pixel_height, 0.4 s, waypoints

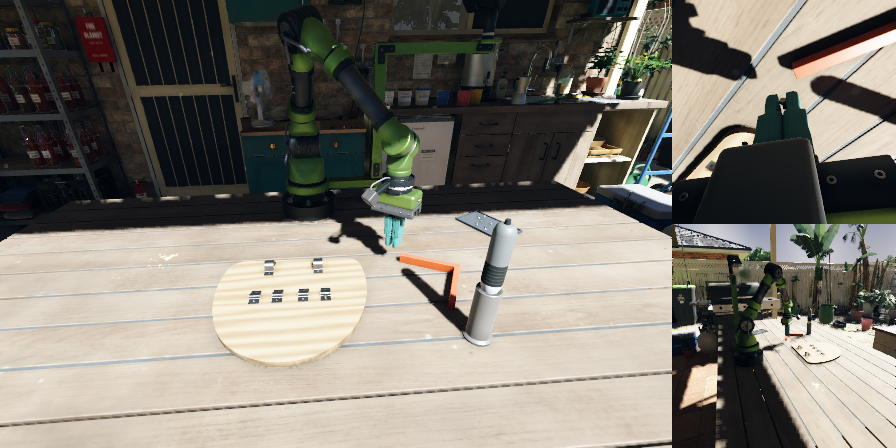R 124 360 602, 0 100 0, 82 0 -57, 6. Camera 422, -1 47 88, 100 2 0

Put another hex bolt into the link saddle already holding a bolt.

R353257061500545500499
